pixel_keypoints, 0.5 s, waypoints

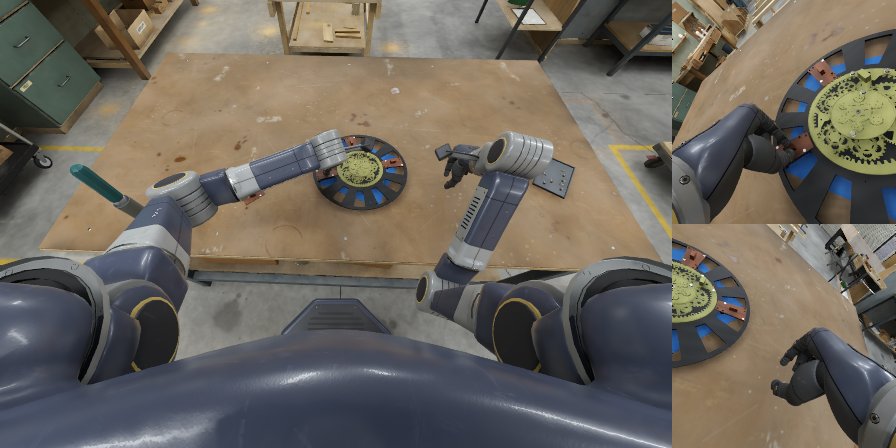R 301 -122 603, 0 44 90, 18 -88 43, 14, tips 15 27 124, 15 67 125, 6 44 74, -10 40 66, -22 39 59. L -34 -169 706, -2 43 90, 26 88 -41, 0, tips 15 -38 124, 16 -55 125, 6 -45 63, -10 -43 56, -22 -41 51. Base. Head 0 64. Camera 1350, 0 -44 -90

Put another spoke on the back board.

R634381500t500500500i500500500m500500500r500500500l500500500 L488378506490425502488415507t500501500i500499500m500500500r500500500l500500500 B500500500 E499500
